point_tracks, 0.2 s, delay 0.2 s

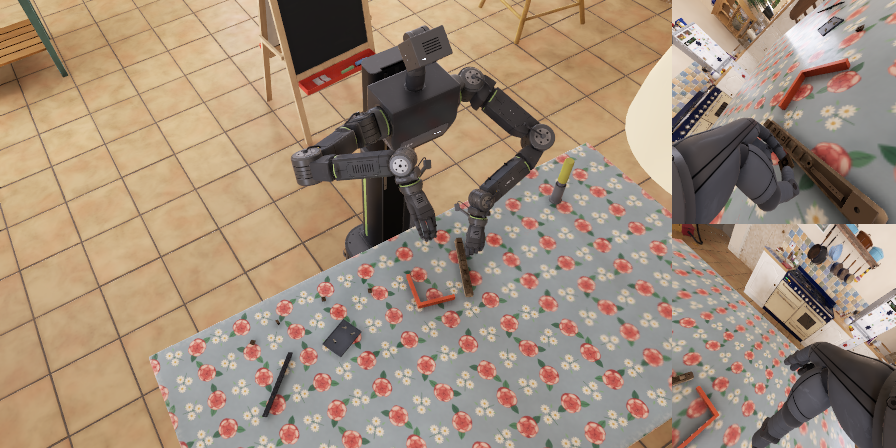R 249 -1 1634, 6 60 80, 48 69 -55, 81, tips 13 -10 103, 18 89 104, 3 89 105, -11 90 102, -24 88 86. L 470 100 2031, 5 63 77, 24 -76 60, 4, tips 14 -27 90, 15 -49 91, 6 -38 53, -9 -36 47, -18 -35 43. Base. Camera 2513, -6 -60 -80
0: (425.0, 195.7, 1.538)
1: (412.7, 210.6, 1.662)
2: (432.4, 234.8, 1.606)
3: (0.013, -0.010, 0.103)
4: (0.018, 0.089, 0.104)
5: (0.003, 0.089, 0.105)
6: (-0.011, 0.090, 0.102)
7: (-0.024, 0.088, 0.086)
10: (471.8, 230.3, 1.939)
11: (467.7, 248.6, 2.039)
12: (467.0, 254.0, 2.024)
13: (0.014, -0.027, 0.090)
14: (0.015, -0.049, 0.091)
15: (0.006, -0.038, 0.053)
16: (-0.009, -0.036, 0.047)
17: (-0.018, -0.035, 0.043)
base: (0.000, 0.000, 0.000)

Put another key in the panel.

0: (425.0, 195.8, 1.538)
1: (412.6, 210.7, 1.662)
2: (432.4, 234.8, 1.606)
10: (467.7, 237.5, 1.936)
11: (463.6, 256.0, 2.035)
12: (464.5, 260.6, 2.022)
13: (0.015, -0.032, 0.088)
14: (0.016, -0.045, 0.089)
15: (0.006, -0.037, 0.053)
